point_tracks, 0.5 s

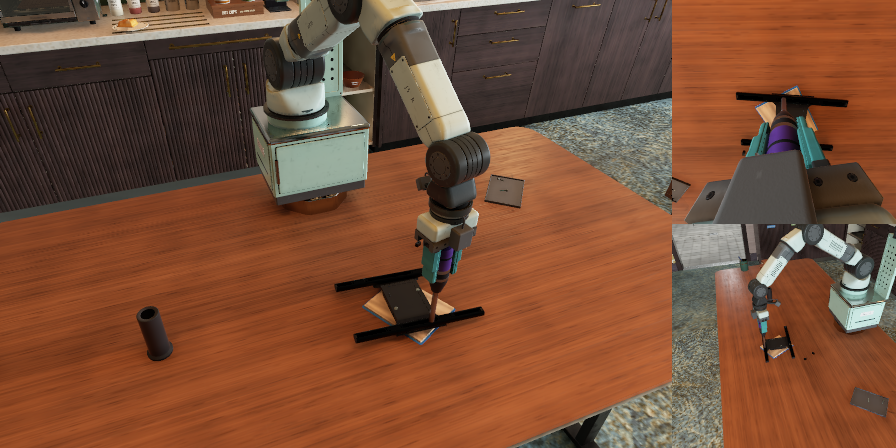R 186 81 868, 1 81 59, -86 30 -40, 37. Camera 1505, -1 -80 -59
0: (447.5, 213.7, 0.797)
1: (450.8, 262.9, 0.880)
2: (426.2, 273.6, 0.857)

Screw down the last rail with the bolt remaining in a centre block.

0: (446.7, 214.5, 0.799)
1: (442.3, 267.1, 0.874)
2: (433.7, 270.9, 0.866)
